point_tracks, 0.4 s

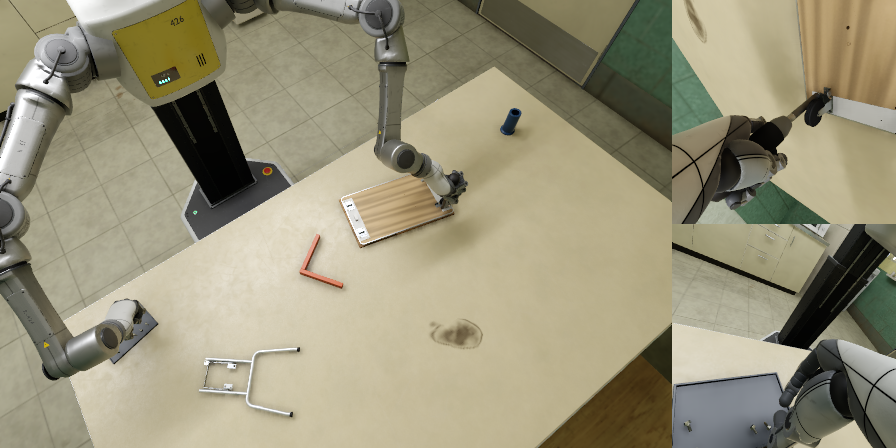R -546 272 1112, -4 51 86, -8 -86 50, 0, tips 18 40 122, 19 62 124, 7 46 80, -11 43 71. L 357 -144 1188, 80 -35 48, -36 -93 -8, 0, tips 25 -82 121, 25 -82 99, 6 -51 86, -12 -39 77. Base. Camera 1894, -5 -47 -88
0: (112.4, 309.7, 1.009)
1: (130.8, 328.1, 1.107)
2: (132.0, 320.7, 1.117)
3: (0.018, 0.040, 0.122)
4: (0.019, 0.062, 0.124)
5: (0.007, 0.046, 0.080)
6: (-0.011, 0.043, 0.071)
10: (430.9, 185.8, 1.130)
11: (458.5, 169.6, 1.187)
12: (460.9, 176.1, 1.189)
13: (0.025, -0.082, 0.121)
14: (0.025, -0.082, 0.099)
15: (0.006, -0.051, 0.086)
16: (-0.012, -0.039, 0.077)
base: (0.000, 0.000, 0.000)

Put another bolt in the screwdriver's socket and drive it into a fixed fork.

0: (112.4, 309.8, 1.009)
1: (130.8, 328.1, 1.107)
2: (132.1, 320.8, 1.117)
3: (0.018, 0.039, 0.123)
5: (0.007, 0.047, 0.079)
10: (430.9, 186.6, 1.135)
11: (458.7, 170.0, 1.191)
12: (461.0, 176.5, 1.193)
13: (0.029, -0.095, 0.110)
14: (0.025, -0.077, 0.097)
15: (0.006, -0.051, 0.082)
16: (-0.013, -0.041, 0.071)
